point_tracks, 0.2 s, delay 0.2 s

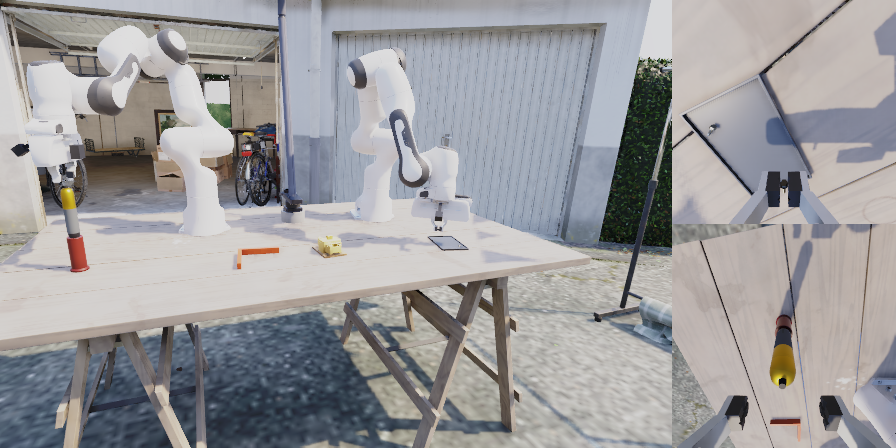R -729 -131 1040, -2 96 27, -18 -27 95, 60. L 369 13 1396, -2 96 28, -95 -10 28, 6. Camera 448, 2 -96 -28
0: (55.7, 128.3, 1.007)
1: (55.7, 176.6, 1.002)
2: (70.2, 172.1, 1.077)
10: (440.8, 194.0, 1.362)
11: (433.8, 226.3, 1.399)
12: (441.2, 227.0, 1.392)

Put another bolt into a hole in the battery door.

0: (55.8, 128.2, 1.007)
1: (55.8, 176.6, 1.002)
2: (70.2, 172.1, 1.077)
10: (430.5, 186.5, 1.352)
11: (421.3, 219.4, 1.378)
12: (425.9, 220.7, 1.363)
